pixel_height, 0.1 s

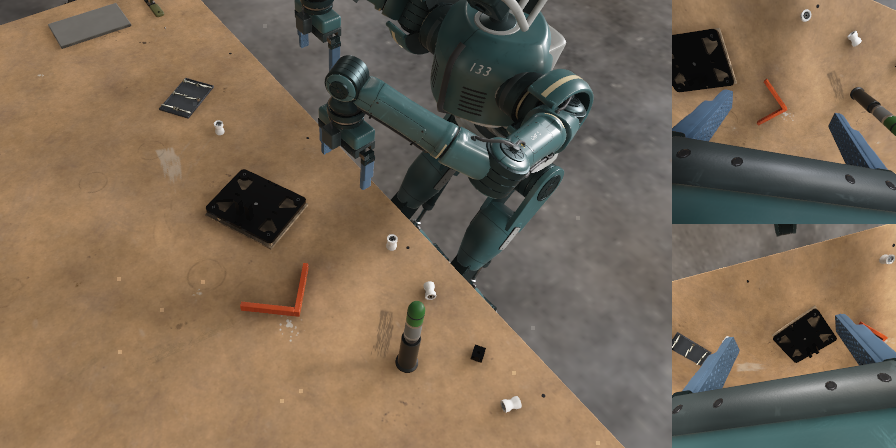R -39 897 1187, 0 100 -1, 56 0 -83, 110. L 18 919 875, 0 100 0, 62 0 -79, 110. Base. Camera 1256, 0 78 62, 100 0 0

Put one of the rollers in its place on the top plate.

R325070335498496502500 L356177324501479496500 B500500500
